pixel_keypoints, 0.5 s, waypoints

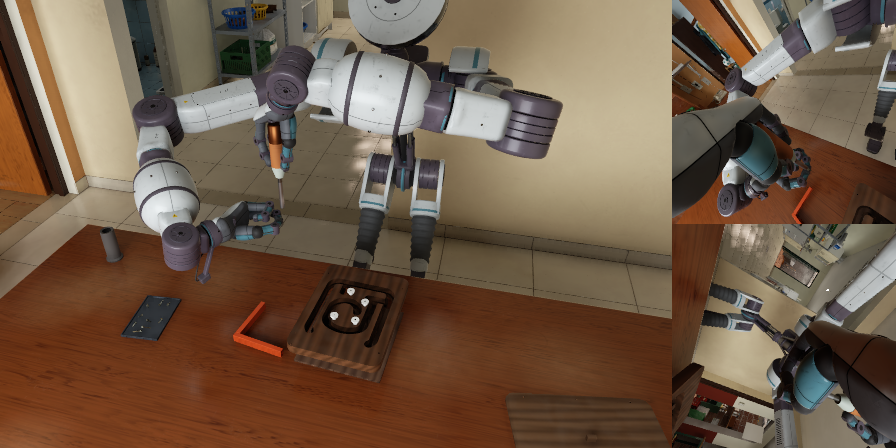R -128 -9 1316, 100 -1 8, -7 -63 77, 0, tips 24 51 133, 28 66 135, 9 55 83. L -128 -145 1226, 4 85 53, 62 39 -68, 25, tips 21 -37 153, 33 -82 154, 9 -83 154. Base. Camera 971, -2 -83 -56

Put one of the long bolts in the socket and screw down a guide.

R399494500449497500449489500t500502498i500499499m500500500 L438326500446406504440400496t504474491i498512496m499512496 B500500499
